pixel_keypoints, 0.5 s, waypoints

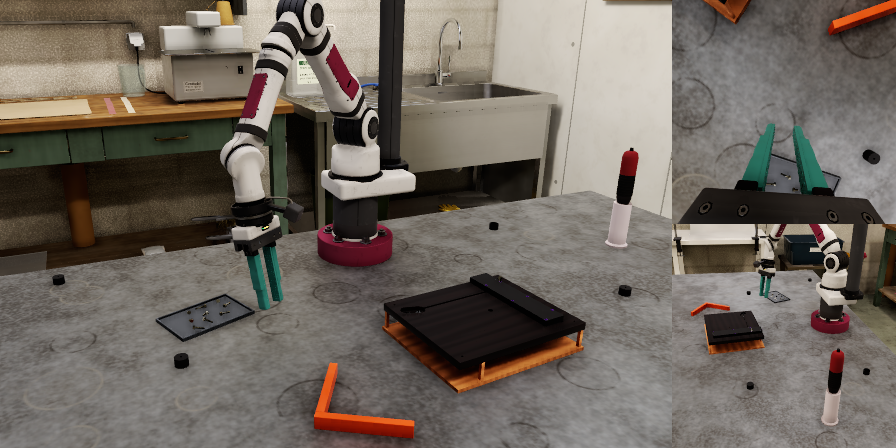R -113 128 1060, 16 96 24, -54 29 -79, 26. Camera 537, 0 -94 -34

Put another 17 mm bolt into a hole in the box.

R405508519421600515396607536
